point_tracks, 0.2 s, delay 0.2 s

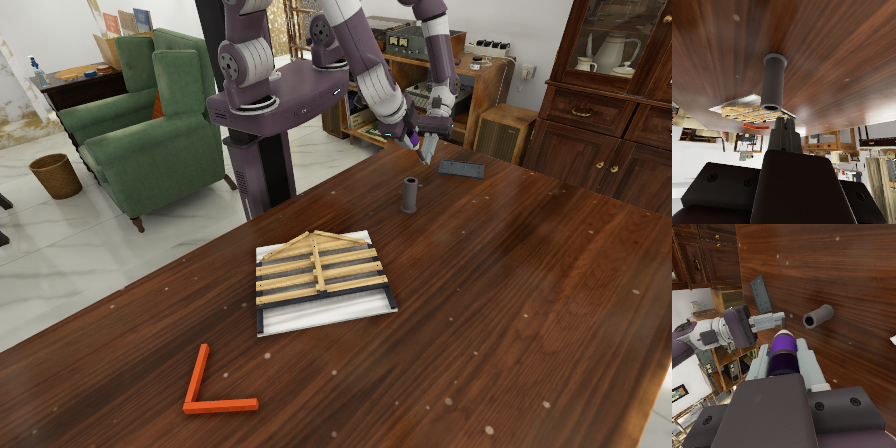R 181 -217 886, 46 24 85, -32 94 -9, 35. L 257 -186 1026, -28 96 -4, 84 22 -49, 1. Base. Camera 1423, -5 -78 -63
0: (392.1, 110.7, 0.784)
1: (411.2, 125.5, 0.889)
2: (404.5, 145.6, 0.884)
10: (435.5, 118.7, 1.031)
11: (427.9, 158.7, 1.020)
12: (420.8, 157.7, 1.031)
base: (0.000, 0.000, 0.000)

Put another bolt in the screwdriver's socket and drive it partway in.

0: (392.2, 110.8, 0.784)
1: (409.1, 131.8, 0.888)
2: (406.6, 139.1, 0.886)
10: (435.4, 118.7, 1.030)
11: (430.0, 159.1, 1.017)
12: (418.5, 157.5, 1.033)
